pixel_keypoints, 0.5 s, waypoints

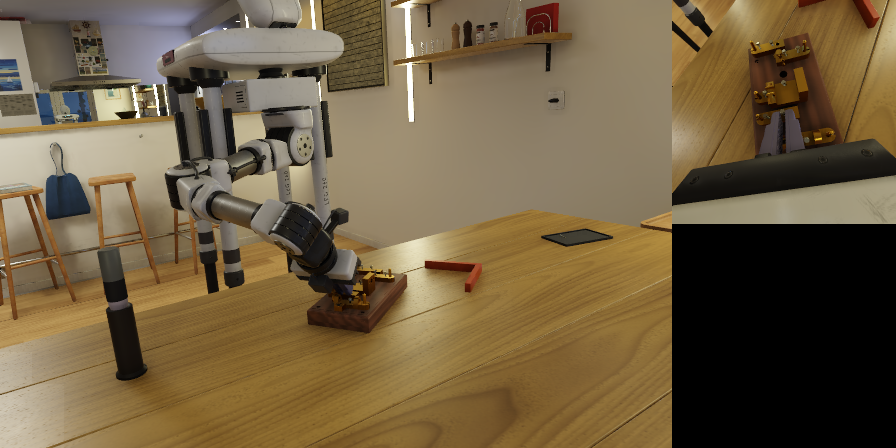R 15 122 927, 35 51 79, 90 4 -42, 6. Base. Camera 399, -7 -97 -24

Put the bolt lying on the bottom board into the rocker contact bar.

R484553501500594502514596499 B500500500
